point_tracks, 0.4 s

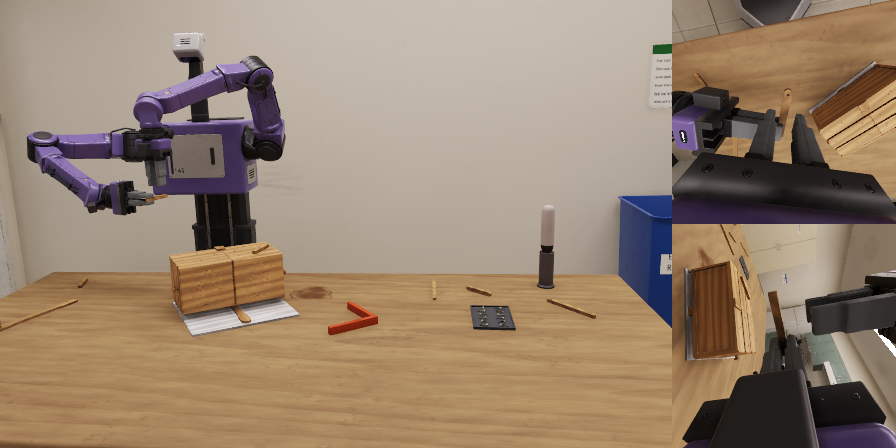R -540 -71 1766, 88 7 -46, -4 -98 -21, 9. L -517 -122 1782, 4 98 22, 88 7 -47, 24. Base. Camera 1324, -4 -98 -21
0: (116.4, 196.4, 1.822)
1: (147.1, 203.2, 1.769)
2: (146.1, 193.3, 1.763)
10: (151.7, 138.9, 1.756)
11: (161.7, 180.9, 1.772)
12: (150.4, 180.4, 1.792)
base: (0.000, 0.000, 0.000)

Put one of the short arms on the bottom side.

0: (116.4, 196.4, 1.822)
1: (146.9, 201.7, 1.768)
2: (146.2, 194.9, 1.764)
10: (152.7, 149.5, 1.761)
11: (162.7, 191.2, 1.777)
12: (151.5, 190.6, 1.798)
